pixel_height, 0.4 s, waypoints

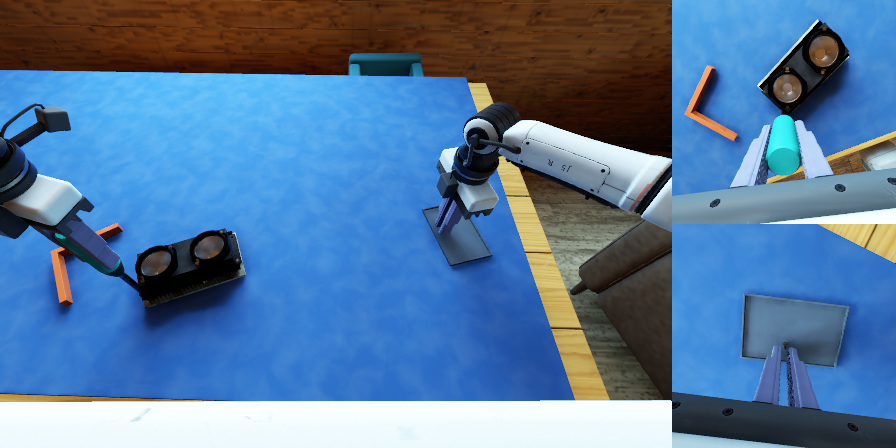R 231 580 387, 0 100 0, 22 0 -98, 9. L -366 439 239, 0 100 0, 96 0 -29, 33. Base. Head 0 56. Camera 605, 0 83 56, 100 0 0

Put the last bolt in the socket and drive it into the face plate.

R441228015500500500501 L097258158500500500467 B500500500
